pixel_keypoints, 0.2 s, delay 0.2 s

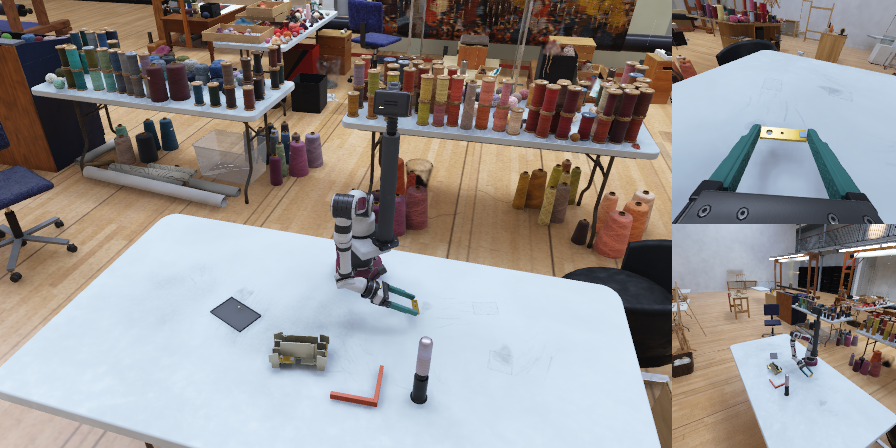R 249 263 1638, 91 36 21, -1 52 -85, 67. Camera 1174, 0 -84 -55

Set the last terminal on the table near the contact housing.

R512600497547610484545633488
